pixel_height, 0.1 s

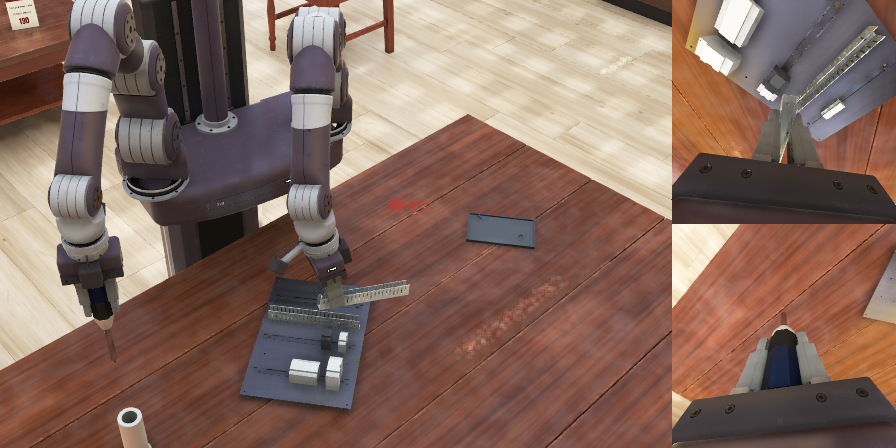R -380 1000 999, 0 100 0, 97 0 23, 33. L 4 1112 1131, 20 98 -2, -33 9 94, 15. Base. Camera 1218, 0 64 77, 100 -1 0

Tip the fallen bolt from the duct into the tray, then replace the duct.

R100303218500500500468 L355287111497480502494 B500500500
